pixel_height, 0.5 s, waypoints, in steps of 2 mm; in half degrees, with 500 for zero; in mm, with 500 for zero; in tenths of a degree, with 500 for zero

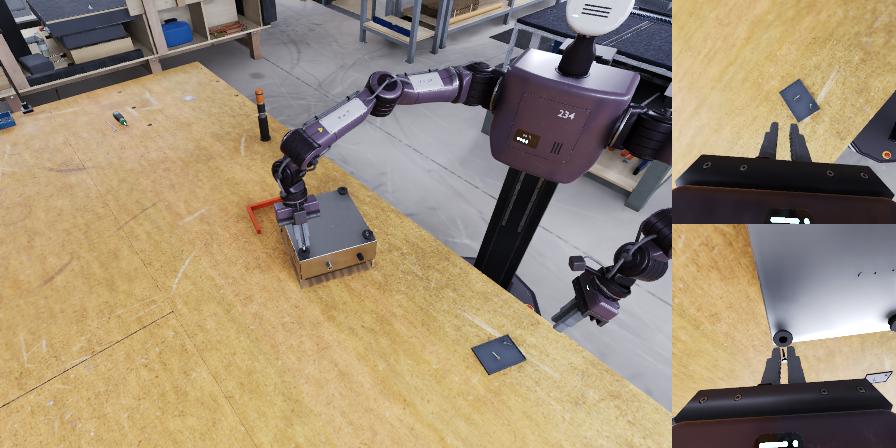R -87 812 760, 12 96 -25, 95 -4 32, 8. L 493 790 497, -42 91 -7, 28 20 94, 15. Base. Camera 1748, 0 70 71, 100 0 0

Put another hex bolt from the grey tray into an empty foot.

R302241466500500500498 L559322479 B500500500
